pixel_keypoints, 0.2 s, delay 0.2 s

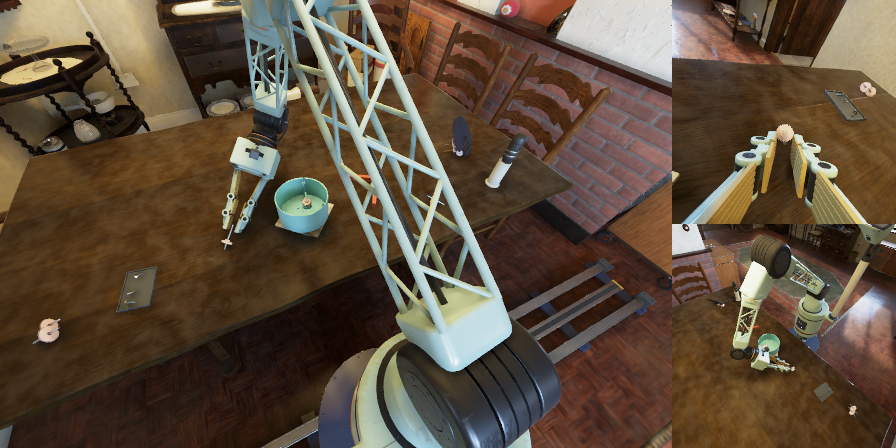R -301 -3 798, -32 95 -3, -95 -32 -8, 22. Base. Camera 669, 0 -61 -79

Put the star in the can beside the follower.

R411440500401499499395496501
